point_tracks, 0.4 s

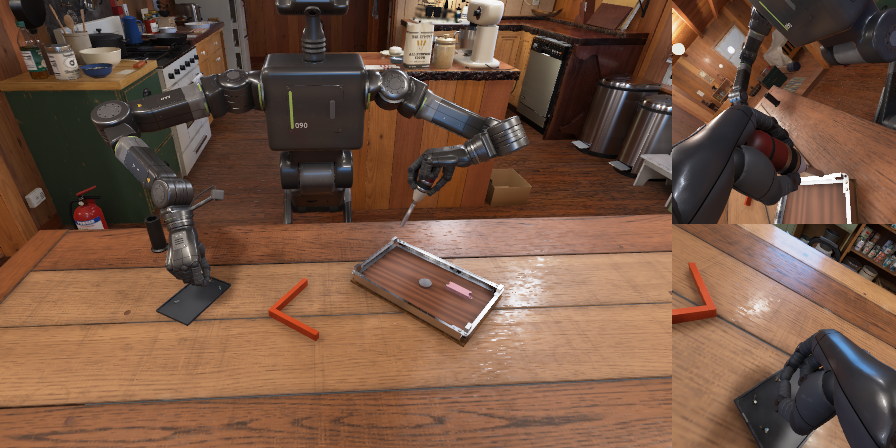R -302 137 920, 25 80 54, 10 53 -84, 0, tips 17 40 106, 19 52 108, 7 45 63, -10 43 56, -22 42 51. L 216 -92 974, -36 78 51, 89 45 -7, 28, tips 15 -24 124, 23 -67 125, 6 -67 125, -10 -43 56, -22 -42 51. Base. Camera 658, 0 -84 -54
0: (182.9, 241.7, 0.855)
1: (207.3, 278.6, 0.929)
2: (205.8, 284.2, 0.912)
3: (0.017, 0.040, 0.106)
4: (0.019, 0.052, 0.108)
5: (0.007, 0.045, 0.063)
6: (-0.010, 0.043, 0.056)
7: (-0.022, 0.042, 0.051)
10: (446.4, 143.2, 0.913)
11: (430.6, 190.2, 0.972)
12: (413.3, 181.6, 0.976)
13: (0.015, -0.024, 0.124)
14: (0.023, -0.067, 0.125)
15: (0.006, -0.067, 0.125)
16: (-0.010, -0.043, 0.056)
17: (-0.022, -0.042, 0.051)
base: (0.000, 0.000, 0.000)

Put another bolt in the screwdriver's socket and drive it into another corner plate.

0: (180.2, 237.2, 0.837)
1: (216.8, 267.8, 0.914)
2: (216.7, 273.3, 0.897)
3: (0.019, 0.055, 0.096)
4: (0.022, 0.037, 0.097)
5: (0.007, 0.044, 0.063)
7: (-0.021, 0.042, 0.051)
10: (417.1, 138.5, 0.883)
11: (398.3, 185.9, 0.941)
12: (386.0, 180.3, 0.937)
13: (0.017, -0.054, 0.113)
14: (0.020, -0.049, 0.120)
15: (0.006, -0.054, 0.120)
